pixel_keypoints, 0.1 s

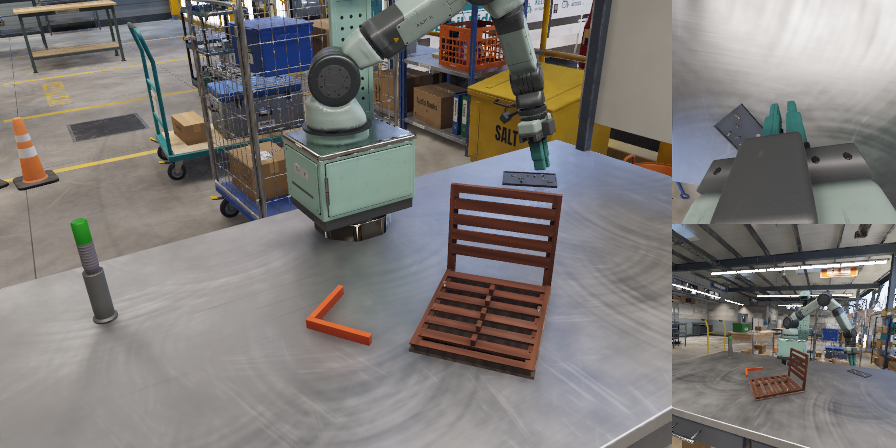R 535 -156 1495, 27 92 28, -68 39 -63, 11. Camera 656, -6 -89 -44

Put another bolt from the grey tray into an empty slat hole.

R694347533708407532704412531
